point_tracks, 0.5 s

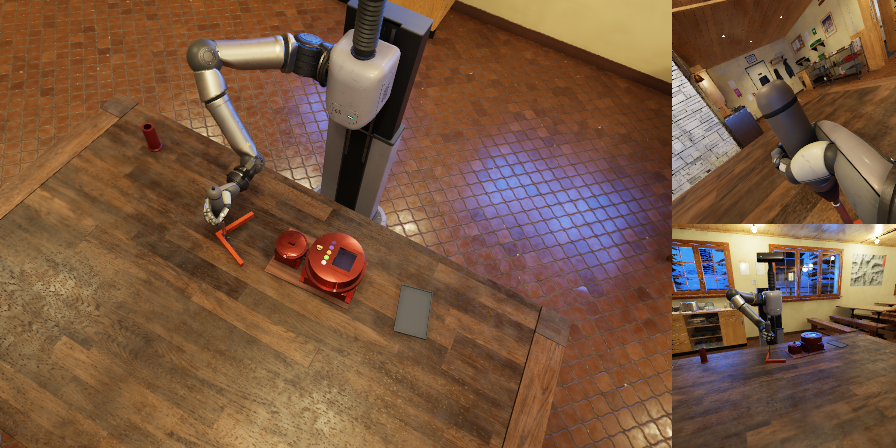R -310 -8 1127, 12 94 -33, -99 7 -16, 0, tips 13 41 101, 18 46 104, 3 48 104, -11 44 101. Base. Camera 1168, 10 -51 -85
0: (216.4, 178.8, 1.167)
1: (221.6, 219.6, 1.129)
2: (213.8, 220.1, 1.126)
3: (0.013, 0.041, 0.101)
4: (0.018, 0.046, 0.104)
5: (0.003, 0.048, 0.104)
6: (-0.011, 0.044, 0.101)
base: (0.000, 0.000, 0.000)

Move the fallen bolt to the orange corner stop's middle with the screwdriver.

0: (220.2, 180.3, 1.179)
1: (225.6, 220.7, 1.142)
2: (217.9, 221.3, 1.139)
3: (0.020, 0.045, 0.099)
4: (0.017, 0.039, 0.101)
5: (0.003, 0.047, 0.104)
